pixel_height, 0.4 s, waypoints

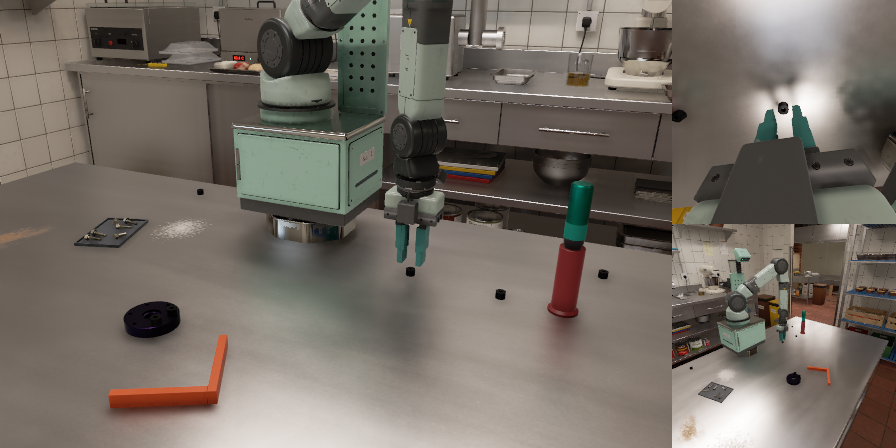R 138 443 982, 0 100 0, -90 0 43, 24. Camera 480, 0 36 93, 100 0 0

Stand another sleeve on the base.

R410266015500500500500
